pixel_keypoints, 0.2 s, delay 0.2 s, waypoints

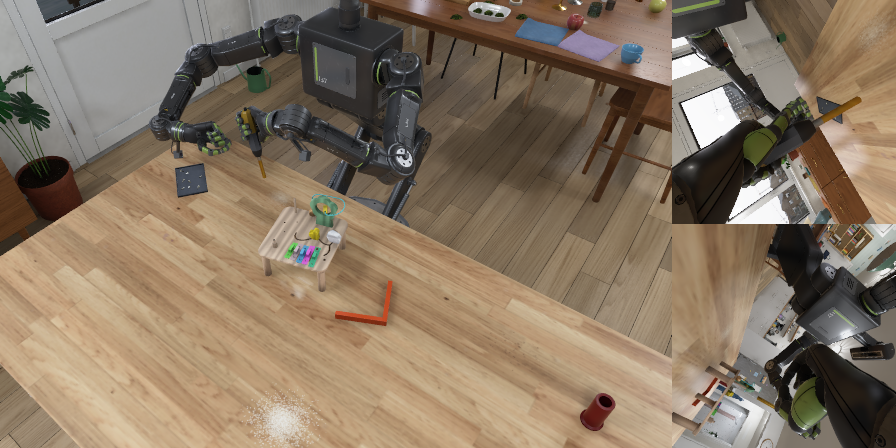R -343 -216 1583, 59 61 -53, 81 -43 40, 0, tips 18 40 106, 19 53 108, 6 43 69, -10 41 62, -22 40 56. L -269 -221 1382, -90 37 22, 3 57 -82, 0, tips 64 -97 78, 21 -38 82, 5 -30 64, -11 -29 61, -28 -39 69. Base. Camera 1890, -2 -70 -71

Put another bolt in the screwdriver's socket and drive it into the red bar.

R374369491390395484396391484t500501499i500498500m501500499r500500499l501501500 L423329534382350538384345537t499501501i500499498m499499497r500498498l500499498 B500500500
